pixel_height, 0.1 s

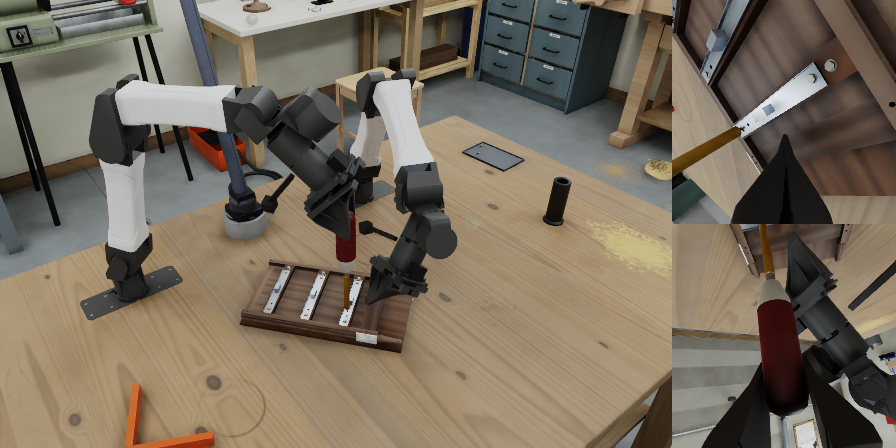R 8 556 776, 69 70 -16, 23 0 97, 35. L 51 745 808, -44 81 -39, 78 56 29, 0. Camera 782, -1 58 82, 100 2 0

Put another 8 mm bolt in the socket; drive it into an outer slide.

R345231222500500500495
